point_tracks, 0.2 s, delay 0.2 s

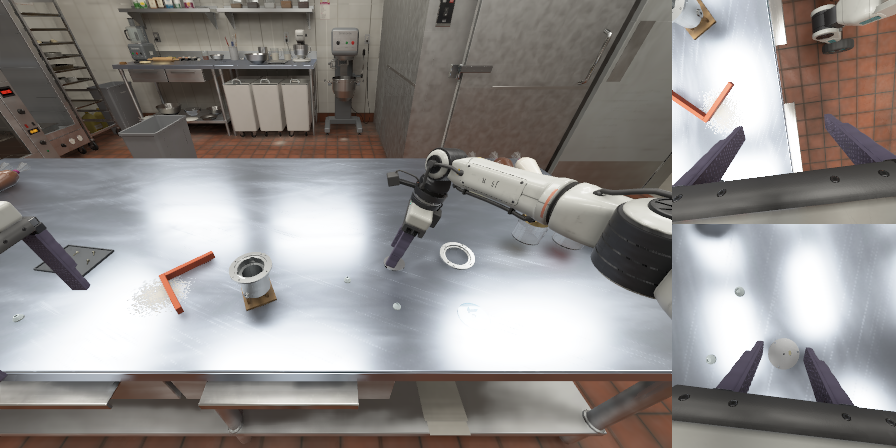R 151 74 662, -25 74 63, 35 -54 77, 65. L -425 140 366, 0 79 61, 0 61 -79, 128. Base. Head 0 37. Camera 503, 0 -79 -61
0: (413.9, 216.8, 0.587)
1: (390.4, 262.5, 0.630)
2: (396.1, 241.8, 0.695)
10: (-36.8, 262.9, 0.293)
11: (-18.0, 377.5, 0.308)
12: (78.7, 280.2, 0.425)
base: (0.000, 0.000, 0.000)
head: (0.000, 0.652)

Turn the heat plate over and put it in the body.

0: (413.4, 219.9, 0.592)
1: (390.1, 265.0, 0.635)
2: (395.8, 244.2, 0.700)
10: (-37.0, 262.9, 0.293)
11: (-18.1, 377.6, 0.308)
12: (78.6, 280.2, 0.425)
